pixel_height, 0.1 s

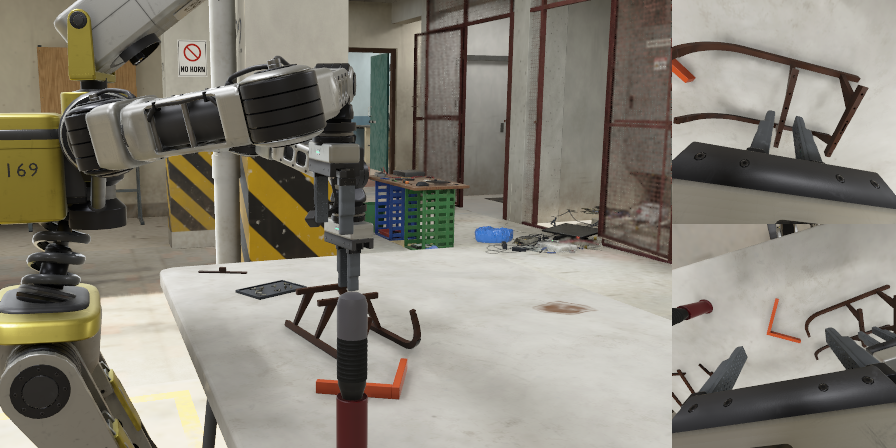R -4 175 1107, 0 100 0, -32 0 95, 110. L 23 333 1345, 0 100 0, -47 0 88, 26. Base. Camera 447, 0 16 99, 100 0 0

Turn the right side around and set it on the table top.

L347288101500500500500
